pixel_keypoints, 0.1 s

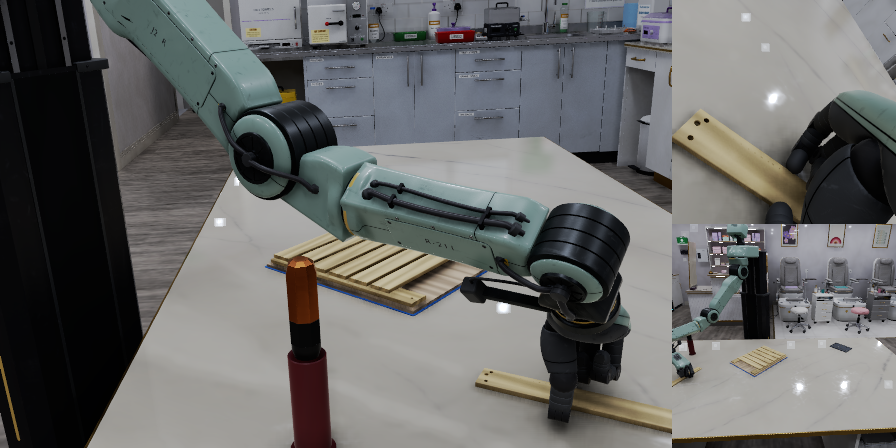R 266 204 764, 5 95 31, 49 -30 82, 17, tips 22 31 128, 23 82 129, 8 53 81, -13 49 72. Base. Camera 445, -5 -95 -32

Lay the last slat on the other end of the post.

R736621500728770508731756492t500504499i500496499m500500500r500500500 B500500500
